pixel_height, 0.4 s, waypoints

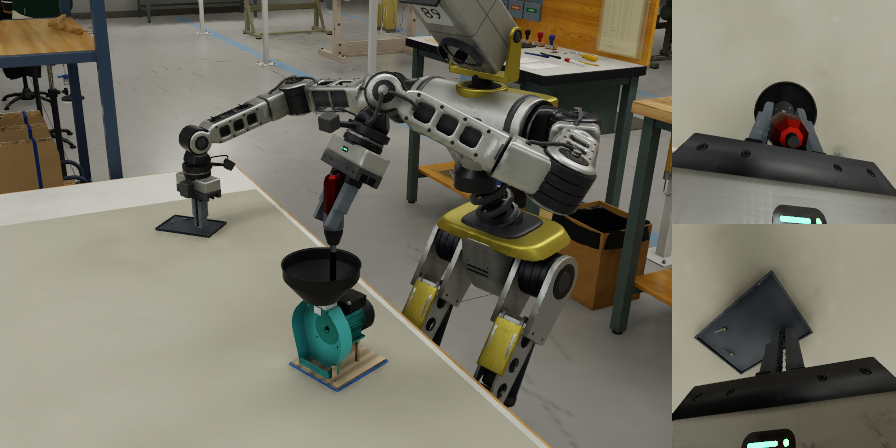R -325 697 1707, 0 100 1, 76 1 -65, 6. L -11 434 1088, -43 87 -23, -46 1 89, 30. Base. Camera 724, 0 38 93, 100 -1 0

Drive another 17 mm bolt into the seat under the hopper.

R201224018500501500497 L327215292500501499470 B500500500
